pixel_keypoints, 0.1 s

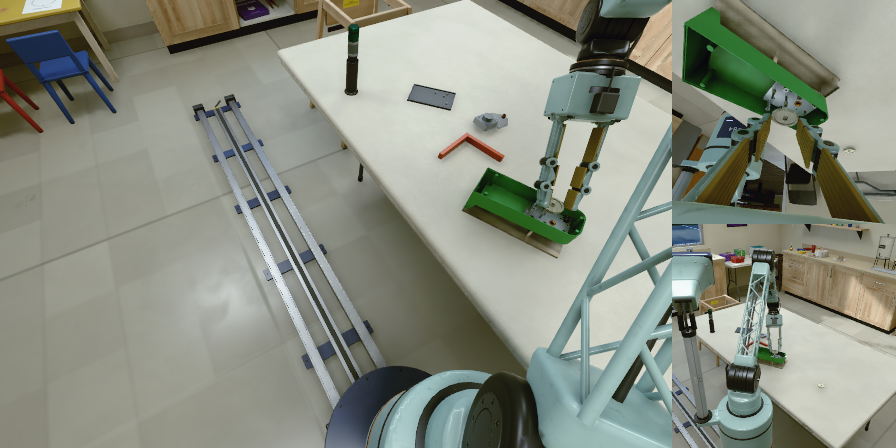R 485 -59 684, -9 95 29, 99 11 -7, 45. Base. Head 2 57. Camera 664, 0 -55 -84

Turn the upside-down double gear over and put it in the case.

R736376504706458503733461504 B500500500
